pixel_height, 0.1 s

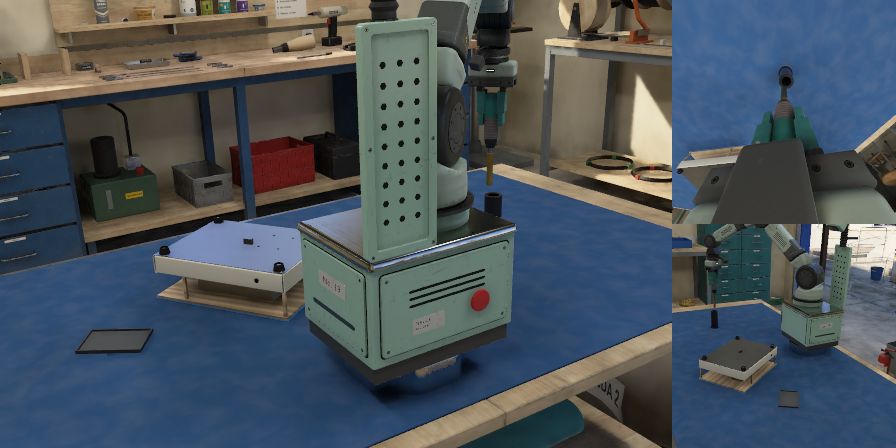R 322 334 1561, 0 100 0, 92 0 -39, 30. Camera 608, -2 34 94, 100 5 0

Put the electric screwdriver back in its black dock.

R495118274500500500470
